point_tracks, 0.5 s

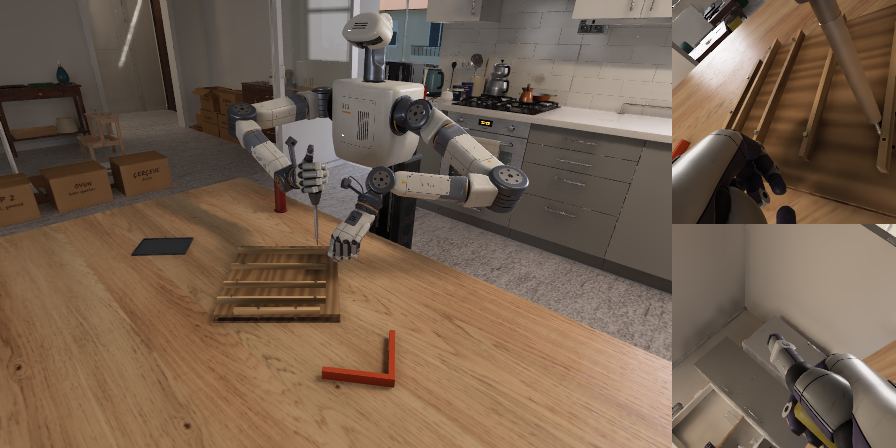R -3 -137 969, 91 -1 -41, -41 13 -90, 0, tips 66 94 80, 22 40 81, 5 39 79, -11 38 77, -29 45 75. L 23 94 1017, -1 90 43, 71 -29 64, 3, tips 17 -34 106, 18 -60 108, 6 -43 75, -10 -40 66, -21 -39 59. Base. Camera 564, 1 -90 -43
0: (292.0, 170.8, 1.018)
1: (335.5, 167.8, 0.978)
2: (332.2, 167.9, 0.960)
3: (0.066, 0.094, 0.080)
4: (0.022, 0.040, 0.081)
5: (0.005, 0.039, 0.079)
6: (-0.011, 0.038, 0.077)
7: (-0.029, 0.045, 0.075)
10: (345.1, 217.3, 0.965)
11: (347.1, 257.7, 1.024)
12: (340.9, 260.8, 1.009)
13: (0.017, -0.034, 0.106)
14: (0.018, -0.060, 0.108)
15: (0.006, -0.043, 0.075)
16: (-0.010, -0.040, 0.066)
17: (-0.021, -0.039, 0.059)
base: (0.000, 0.000, 0.000)

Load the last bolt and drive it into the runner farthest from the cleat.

0: (291.7, 173.3, 1.021)
1: (335.2, 170.7, 0.981)
2: (331.9, 170.8, 0.963)
3: (0.065, 0.095, 0.081)
4: (0.021, 0.040, 0.077)
5: (0.005, 0.039, 0.073)
6: (-0.012, 0.039, 0.072)
7: (-0.029, 0.045, 0.074)
10: (345.1, 217.2, 0.966)
11: (347.1, 257.6, 1.024)
12: (340.9, 260.7, 1.010)
14: (0.018, -0.060, 0.107)
15: (0.006, -0.044, 0.074)
17: (-0.022, -0.039, 0.059)
